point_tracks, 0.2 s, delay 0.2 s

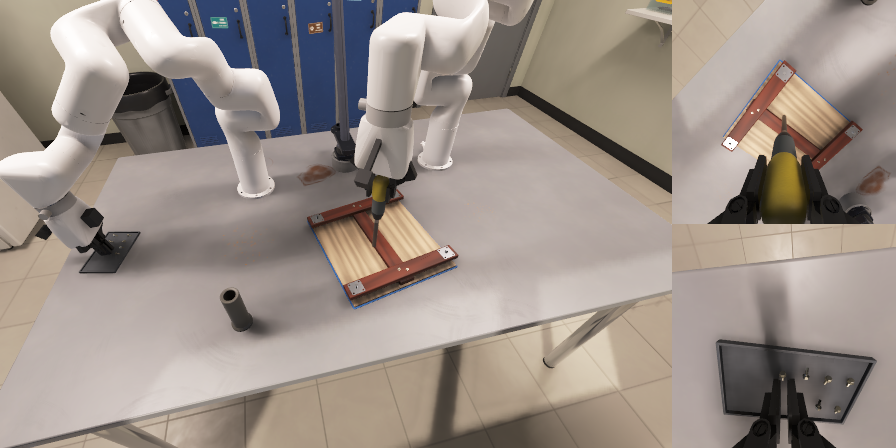R -638 61 838, 13 69 71, -12 -70 70, 6. L 91 -76 630, 2 70 71, -89 -31 34, 34. Camera 658, -2 -71 -71
0: (68.1, 214.2, 0.752)
1: (99.1, 249.1, 0.829)
2: (103.1, 241.8, 0.847)
10: (385.2, 132.4, 0.544)
11: (367.4, 182.3, 0.639)
12: (392.2, 189.5, 0.620)

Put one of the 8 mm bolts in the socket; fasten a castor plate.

0: (70.1, 216.2, 0.757)
1: (101.0, 250.0, 0.835)
2: (104.0, 244.4, 0.849)
10: (385.3, 131.9, 0.544)
11: (375.1, 184.2, 0.632)
12: (384.3, 186.9, 0.626)
